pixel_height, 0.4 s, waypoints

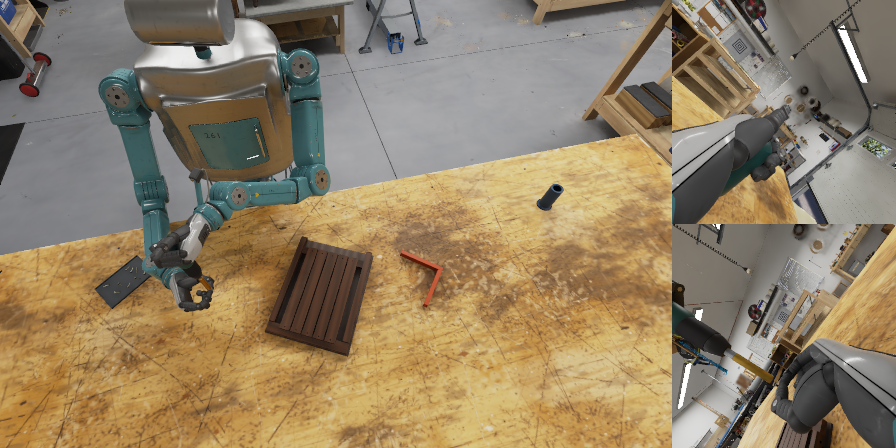R -319 794 323, 97 -23 3, 4 2 -100, 0, tips 18 39 106, 19 51 108, 7 44 69. L -384 571 299, -90 -10 -42, -43 4 90, 0, tips 66 -95 80, 21 -32 71, 4 -29 68. Base. Camera 961, -2 84 54, 100 3 0

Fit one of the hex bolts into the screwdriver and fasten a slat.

R212290170500499500501t500505498i501495497m500500497 L139257391500500499500t499499500i501496491m501495490
